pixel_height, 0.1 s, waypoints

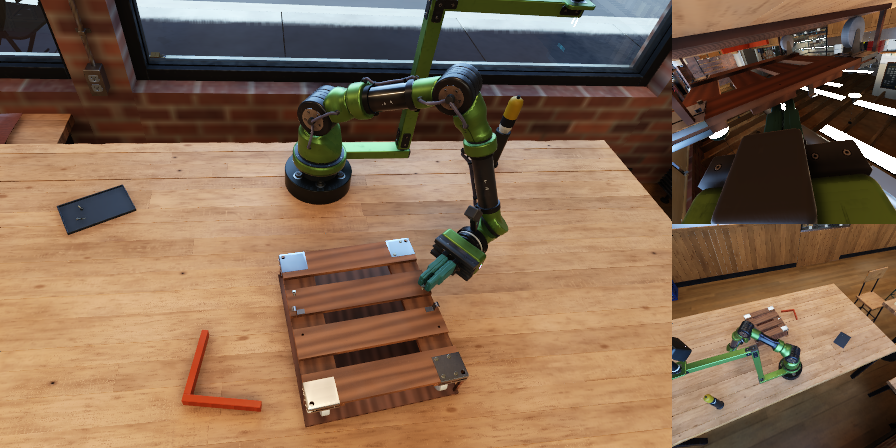R 236 685 483, -73 4 -69, 69 0 -73, 6. Camera 778, 6 74 67, 100 -8 0

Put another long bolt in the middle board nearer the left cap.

R427280094500500500508
